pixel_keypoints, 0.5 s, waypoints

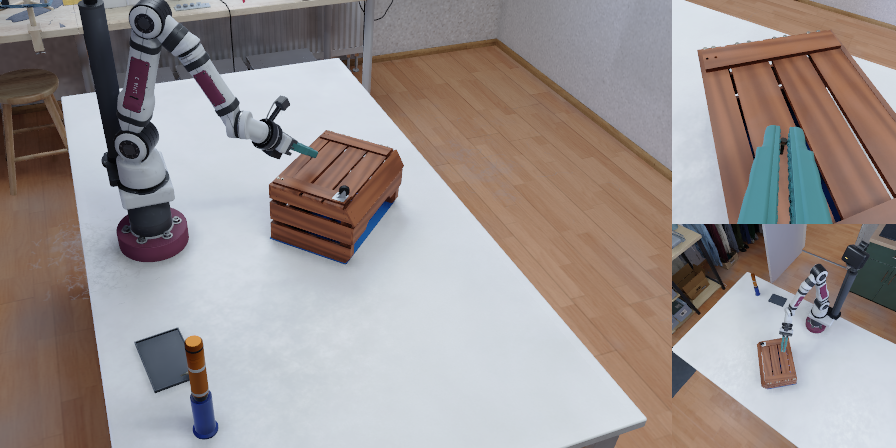R -61 -174 1756, 60 17 78, 65 47 -60, 6. Camera 1144, 2 -79 -61

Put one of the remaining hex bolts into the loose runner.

R451348559482349552487354555
